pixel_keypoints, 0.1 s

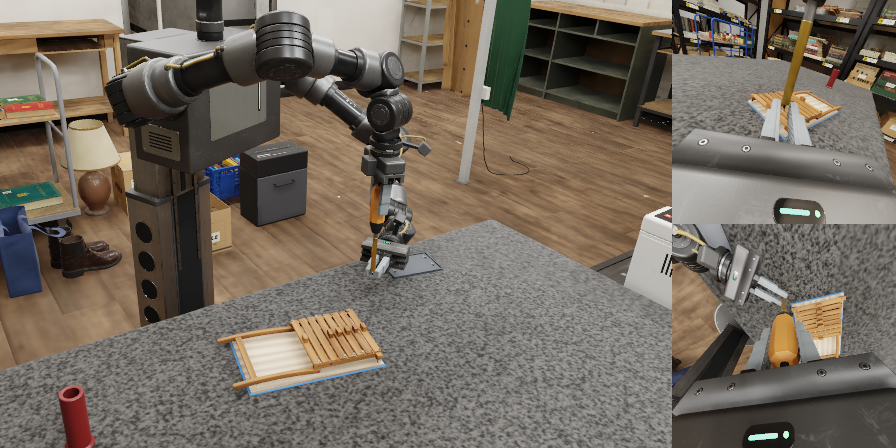R 92 -40 1346, -8 90 43, 36 43 -83, 31. L 86 110 1427, -35 40 -85, -94 -20 29, 11. Base. Camera 829, 5 -90 -44

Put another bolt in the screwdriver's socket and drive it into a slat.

R547389498539465488543471508 L551536503532567503542571504 B500500500
